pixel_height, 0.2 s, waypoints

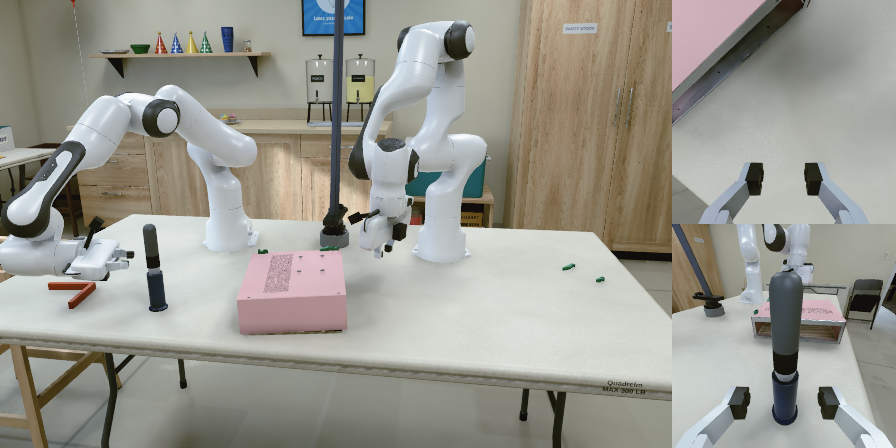R -532 479 1281, 98 9 16, 16 0 -99, 59. L 118 479 1328, -4 100 8, 58 -4 82, 36. Camera 617, 0 29 96, 100 1 0

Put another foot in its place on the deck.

R125258138 L402252135501482499500
